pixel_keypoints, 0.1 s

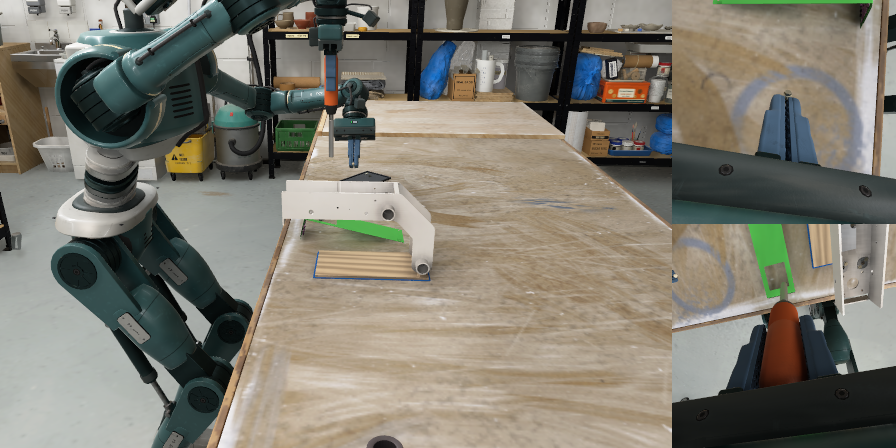R -10 -298 1211, 0 92 39, -4 39 -92, 29. L 47 -163 1517, -3 97 -26, -99 0 11, 2. Base. Camera 560, 0 -92 -39

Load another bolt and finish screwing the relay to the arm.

R495201500495288489494291511 L513352477510409463515409464 B500500500
